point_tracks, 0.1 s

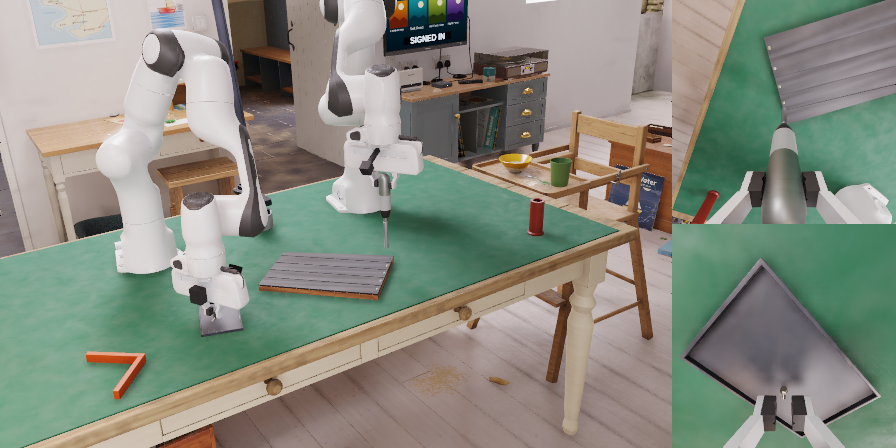R -289 205 1567, 5 92 38, 86 15 -48, 12. L 121 -103 1670, 5 93 37, -87 -14 47, 30. Camera 797, -5 -92 -38
0: (206.0, 264.3, 1.522)
1: (207.0, 308.7, 1.575)
2: (217.6, 311.7, 1.559)
10: (381.9, 135.1, 1.625)
11: (374.3, 180.7, 1.682)
12: (392.3, 182.9, 1.658)

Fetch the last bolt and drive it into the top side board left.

0: (203.2, 266.0, 1.514)
1: (204.3, 310.5, 1.568)
2: (214.9, 313.6, 1.552)
10: (381.9, 134.8, 1.625)
11: (379.6, 181.0, 1.674)
12: (386.9, 181.9, 1.665)
